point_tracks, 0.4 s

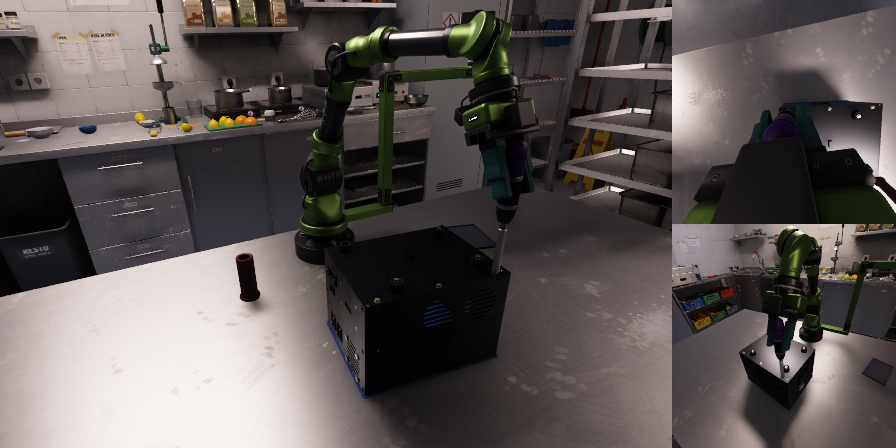R 259 -53 558, 21 98 4, -90 21 -38, 35. Camera 524, -3 -91 -42
0: (496.1, 105.8, 0.553)
1: (524.6, 183.6, 0.568)
2: (497.7, 190.0, 0.548)

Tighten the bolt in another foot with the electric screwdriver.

0: (494.7, 109.3, 0.555)
1: (515.0, 188.6, 0.565)
2: (505.1, 191.1, 0.557)
